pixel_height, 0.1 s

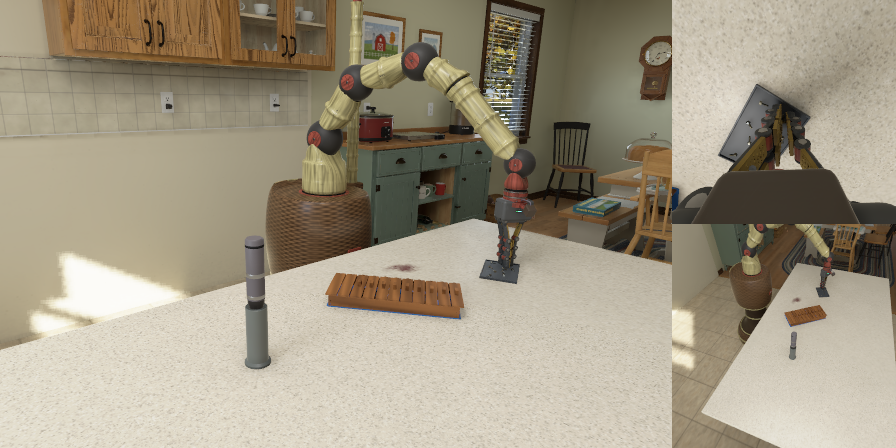R 501 451 1275, -1 100 0, 98 1 20, 6. Base. Camera 474, 0 27 96, 100 -2 0

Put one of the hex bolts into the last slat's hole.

R506257026500500500498
